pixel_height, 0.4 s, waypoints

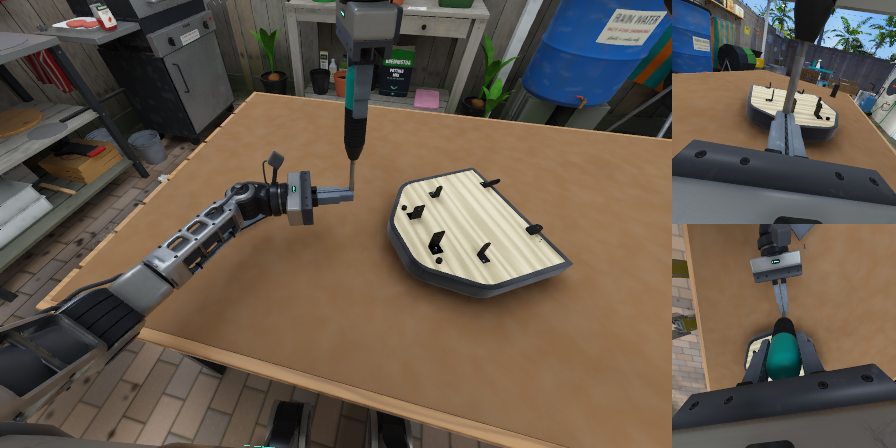R 31 183 392, -1 100 0, -17 0 99, 35. L 23 371 391, 99 0 10, 10 1 -99, 2. Base. Head 4 50. Camera 486, 0 77 64, 100 0 0

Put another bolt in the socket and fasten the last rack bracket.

R356101304500498500489 L346193116500500500508 B500500500 E499500
